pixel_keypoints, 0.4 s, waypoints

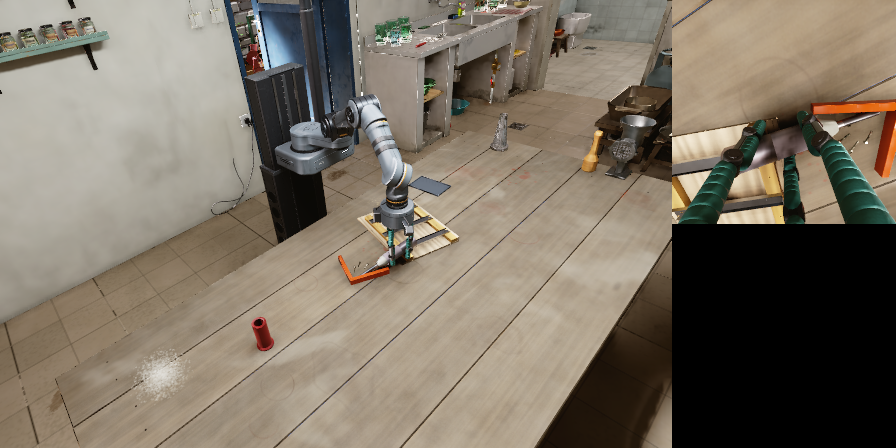R 199 101 1301, 9 81 58, -53 53 -66, 52. Base. Camera 1657, -10 -81 -58

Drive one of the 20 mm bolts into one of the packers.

R563495503565536492560544512 B500500500
